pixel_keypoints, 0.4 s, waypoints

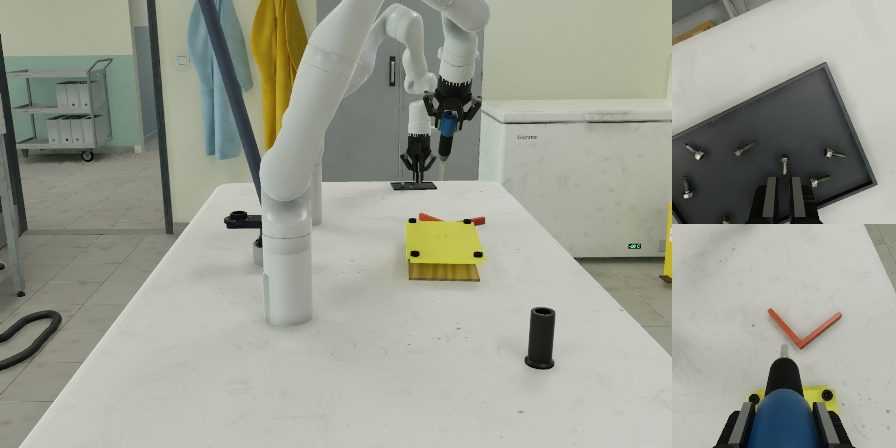R 267 -241 1641, 1 63 78, 99 12 -12, 37. L 280 -165 2365, 1 96 28, 92 10 -37, 7. Camera 1303, -1 -96 -28

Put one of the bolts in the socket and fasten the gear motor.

R617286500607346498615346501 L582379502586432501576431502
